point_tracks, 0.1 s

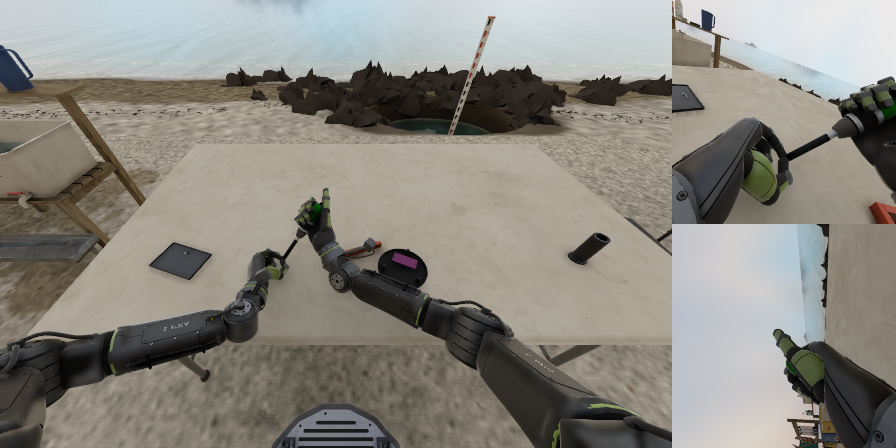R -95 -57 597, -68 -63 -38, 3 -55 84, 0, tips 68 94 80, 22 47 83, 6 36 71, -12 35 70, -28 43 74. L -147 102 677, 56 -9 82, 68 61 -40, 0, tips 17 -41 105, 19 -53 107, 7 -45 63, -10 -43 56, -22 -42 51. Base. Head 0 45. Camera 591, 0 -71 -71
0: (330.0, 229.8, 0.643)
1: (296.7, 202.3, 0.589)
2: (298.0, 198.6, 0.605)
3: (0.068, 0.094, 0.080)
4: (0.022, 0.047, 0.083)
5: (0.006, 0.036, 0.071)
6: (-0.012, 0.035, 0.070)
7: (-0.028, 0.043, 0.074)
10: (247.1, 269.3, 0.579)
11: (285.7, 261.2, 0.673)
12: (281.5, 256.5, 0.682)
13: (0.017, -0.041, 0.105)
14: (0.019, -0.053, 0.107)
15: (0.007, -0.045, 0.063)
16: (-0.010, -0.043, 0.056)
17: (-0.022, -0.042, 0.051)
base: (0.000, 0.000, 0.000)
head: (0.001, 0.786)

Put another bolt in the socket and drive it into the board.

0: (328.7, 231.7, 0.645)
1: (295.6, 204.1, 0.590)
2: (297.0, 200.4, 0.607)
3: (0.064, 0.096, 0.080)
4: (0.022, 0.047, 0.081)
5: (0.005, 0.038, 0.070)
6: (-0.012, 0.036, 0.068)
7: (-0.028, 0.043, 0.072)
10: (247.7, 268.4, 0.578)
11: (286.3, 260.3, 0.672)
12: (282.1, 255.7, 0.680)
13: (0.020, -0.046, 0.103)
14: (0.020, -0.047, 0.103)
15: (0.007, -0.044, 0.063)
